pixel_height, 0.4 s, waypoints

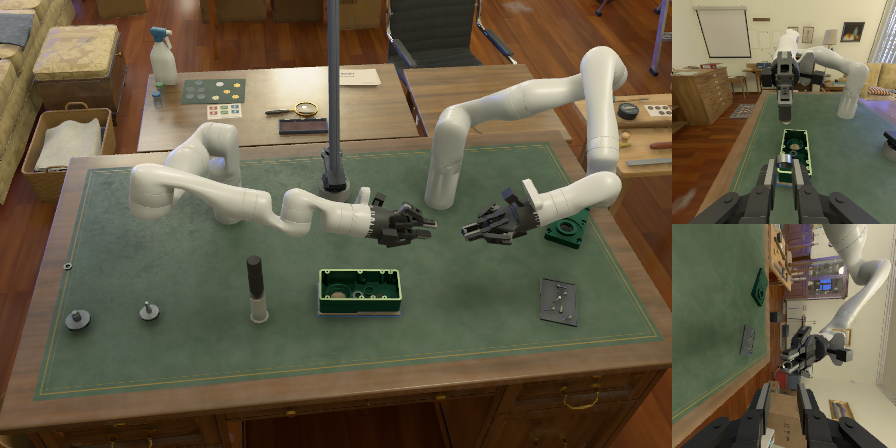R 233 1044 1025, 96 26 12, 26 -96 3, 28. L 358 1064 1038, -93 35 -12, -12 0 99, 16. Camera 1349, 2 71 70, 100 -2 0

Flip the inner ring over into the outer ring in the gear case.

R423228304 L456229290500499501495
